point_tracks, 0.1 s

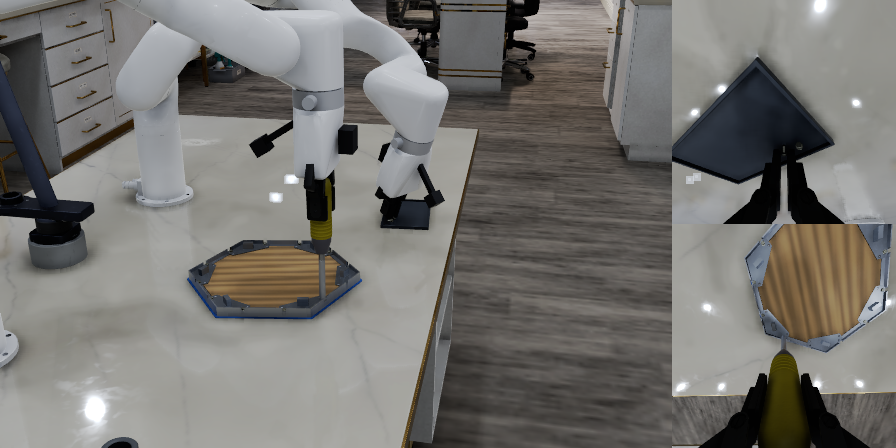R -23 -37 1193, 2 92 39, 26 -38 89, 34. L 113 -38 1581, -21 77 61, -75 27 -60, 6. Camera 620, -2 -92 -39
0: (318.0, 123.5, 1.146)
1: (315.1, 205.6, 1.169)
2: (324.7, 193.2, 1.217)
10: (406.2, 156.1, 1.508)
11: (385.9, 205.9, 1.573)
12: (394.9, 202.6, 1.589)

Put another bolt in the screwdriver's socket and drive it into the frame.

0: (318.5, 127.5, 1.149)
1: (318.8, 205.3, 1.187)
2: (322.4, 200.6, 1.205)
10: (406.2, 156.2, 1.508)
11: (386.1, 205.9, 1.574)
12: (394.5, 202.8, 1.589)
